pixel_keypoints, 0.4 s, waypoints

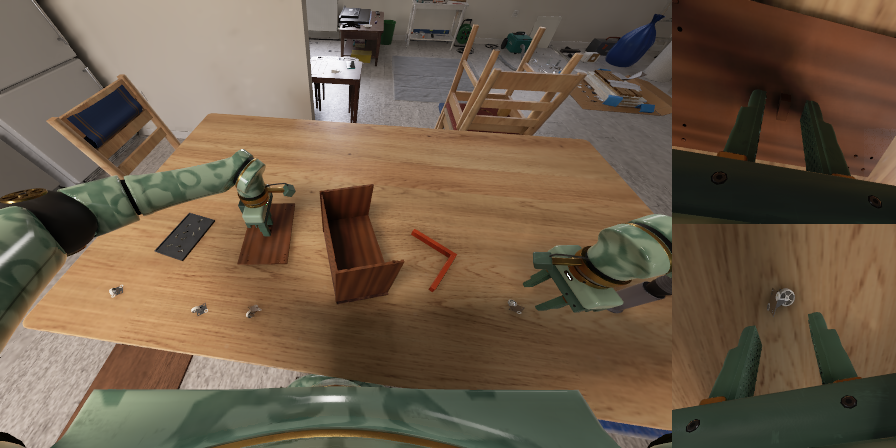R 438 153 487, -1 58 81, -4 -81 58, 40. L -199 9 655, 0 59 81, 0 81 -59, 30. Base. Head 0 54. Camera 565, 0 -59 -81

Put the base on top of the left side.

R750570500 L420463505430515504433494504 B500500500 E500499
